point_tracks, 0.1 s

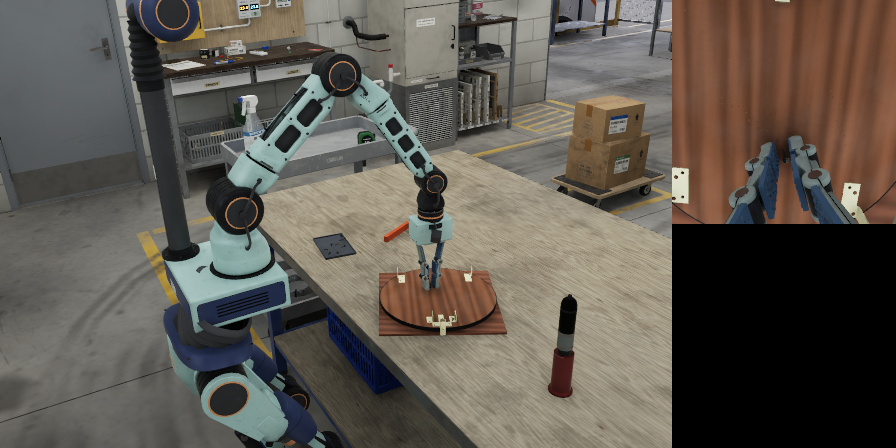R 246 148 1660, 6 91 41, -95 17 -24, 14. Base. Camera 1635, -6 -91 -41
0: (429.5, 238.2, 1.611)
1: (435.5, 278.6, 1.664)
2: (423.5, 281.1, 1.656)
base: (0.000, 0.000, 0.000)

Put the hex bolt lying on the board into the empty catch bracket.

0: (429.4, 237.3, 1.611)
1: (436.8, 277.7, 1.664)
2: (422.3, 280.7, 1.654)
